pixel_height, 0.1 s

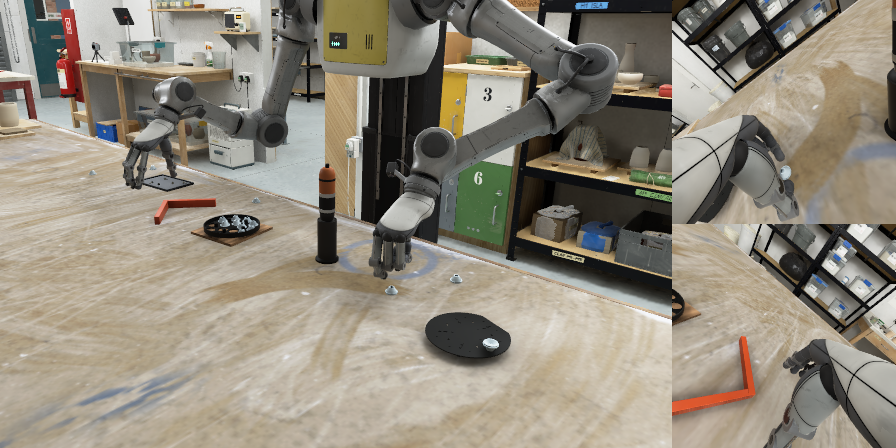R -459 385 1358, 0 100 0, -57 0 -82, 104, tips 9 -10 133, 25 112 135, 7 113 135, -11 113 131. L 102 427 892, -1 100 -1, 60 1 80, 17, tips 16 -27 122, 18 -74 124, 7 -47 80, -10 -44 72. Base. Camera 457, 0 35 94, 100 -1 0

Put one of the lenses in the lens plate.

R155177072t500500500i500500500r500500500 L390279021500500500501t500500500i500500500m500500500r500500500 B500500500
